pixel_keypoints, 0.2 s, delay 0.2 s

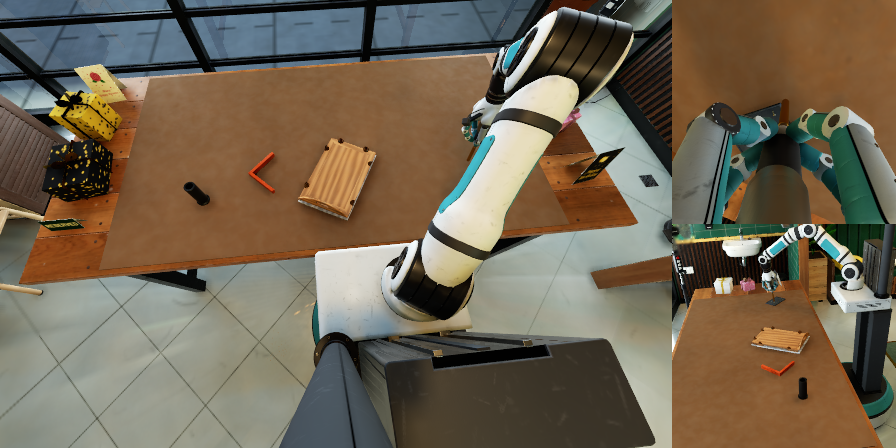R 492 -295 849, 15 49 86, 42 -82 39, 20, tips 0 -22 144, 17 -7 141, 10 12 140, -11 13 141, -19 -7 143. Base. Camera 836, 0 -38 -93

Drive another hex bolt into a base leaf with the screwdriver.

R693332482670381492671374484t499519488i476505484m489484486r511481485l526505481 B500500500
